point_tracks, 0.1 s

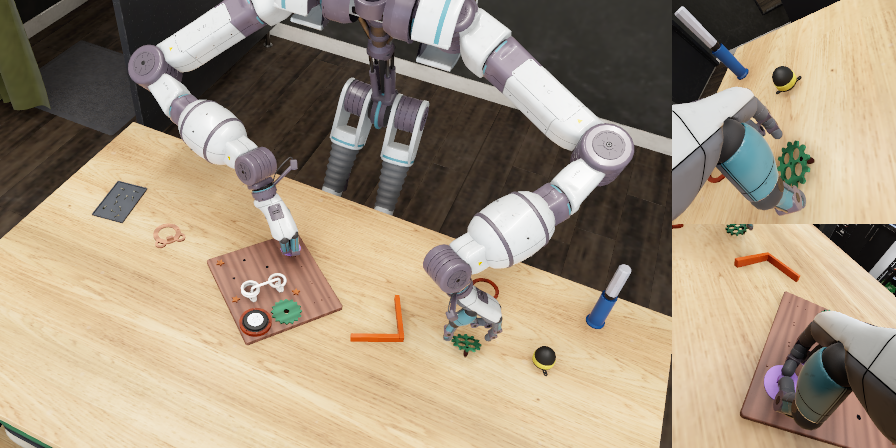R -127 62 1822, 8 60 80, 35 73 -58, 0, tips 25 48 133, 27 70 135, 9 55 79. L 324 270 1619, -15 68 71, -98 -5 -17, 56, tips 21 -5 153, 21 -110 155, 9 -54 92. Base. Camera 2149, 5 -69 -72
0: (282.2, 219.2, 1.726)
1: (287.3, 242.8, 1.828)
2: (289.6, 248.4, 1.817)
3: (0.025, 0.048, 0.133)
4: (0.027, 0.070, 0.135)
5: (0.009, 0.055, 0.079)
10: (484.1, 304.7, 1.533)
11: (453.6, 334.0, 1.612)
12: (483.4, 334.5, 1.625)
13: (0.021, -0.005, 0.153)
14: (0.021, -0.110, 0.155)
15: (0.009, -0.054, 0.092)
base: (0.000, 0.000, 0.000)

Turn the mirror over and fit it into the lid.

0: (282.2, 219.5, 1.727)
1: (287.3, 243.0, 1.829)
2: (289.6, 248.6, 1.817)
3: (0.025, 0.045, 0.133)
4: (0.028, 0.073, 0.135)
10: (484.1, 304.7, 1.533)
11: (453.5, 334.0, 1.613)
12: (483.4, 334.5, 1.625)
13: (0.022, -0.005, 0.153)
